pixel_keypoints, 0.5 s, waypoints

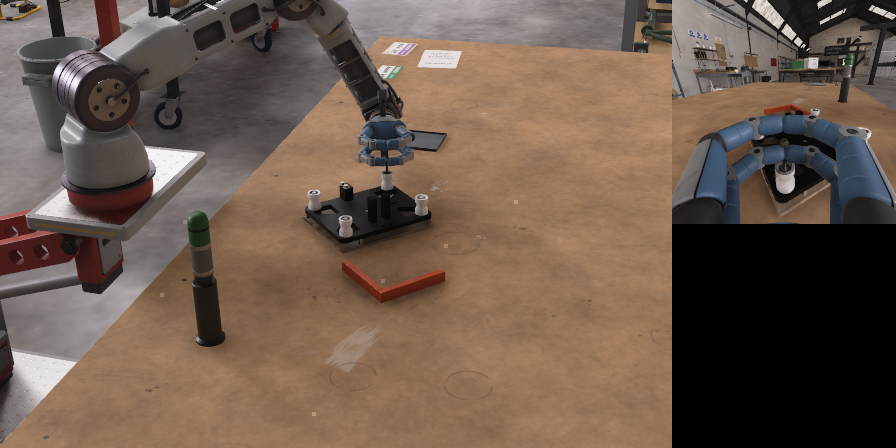R 100 -135 2029, 1 46 -89, -100 4 1, 0, tips 19 -7 129, 18 5 129, -18 7 130, -18 -7 130. Base. Camera 928, -4 -88 -46

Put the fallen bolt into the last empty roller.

R546365501555400501542401501t500503499i500496498m500493495r500507496 B500500500
